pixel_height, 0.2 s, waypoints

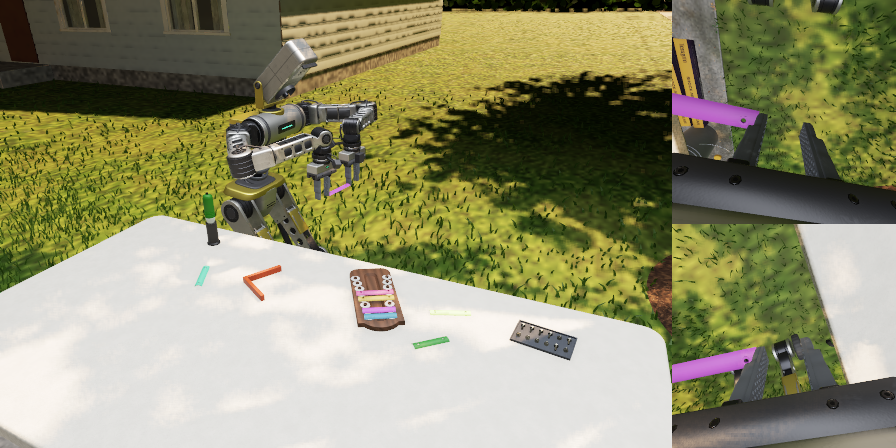R -61 660 1634, -1 100 -2, -61 -3 -79, 38. L 52 661 1783, 1 100 2, 61 -2 79, 38. Base. Camera 835, -1 43 90, 100 2 0

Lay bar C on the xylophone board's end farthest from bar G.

R317194175503506499502 L347180175498507501502 B534498444
